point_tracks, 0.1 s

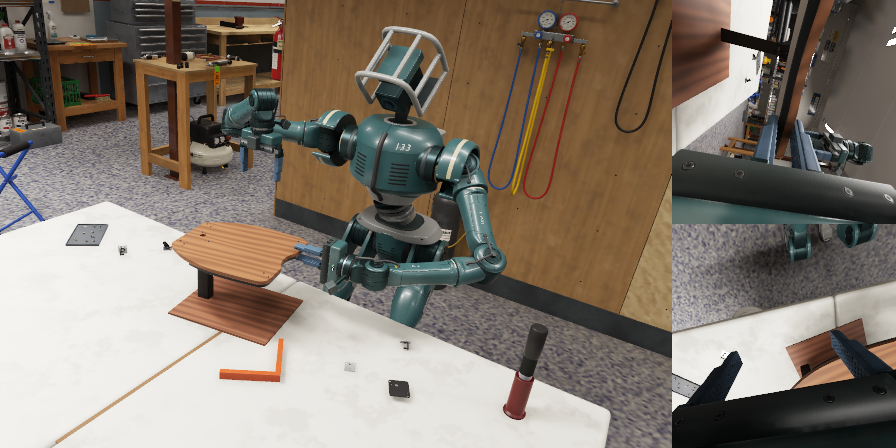R -218 -149 1534, -9 91 41, 85 29 -45, 110. L -93 72 1360, -90 -26 36, 10 -91 -41, 17. Base. Camera 808, 10 -91 -41
0: (261.0, 130.6, 1.485)
1: (242.1, 165.8, 1.563)
2: (277.5, 176.9, 1.506)
10: (341.1, 264.3, 1.317)
11: (299.2, 244.6, 1.352)
12: (298.2, 257.3, 1.368)
base: (0.000, 0.000, 0.000)

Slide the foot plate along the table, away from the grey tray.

0: (261.2, 130.5, 1.485)
1: (242.3, 165.8, 1.563)
2: (277.6, 176.9, 1.505)
10: (342.1, 264.5, 1.317)
11: (300.5, 240.0, 1.347)
12: (298.8, 262.1, 1.373)
